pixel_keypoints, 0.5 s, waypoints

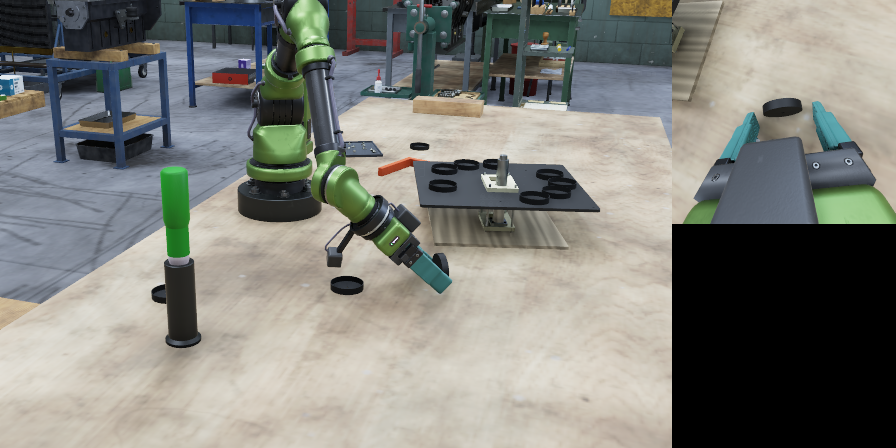R 150 75 1241, 70 61 38, 22 33 -92, 78. Camera 504, 1 -94 -33

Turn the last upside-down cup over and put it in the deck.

R587464502590550502610585502
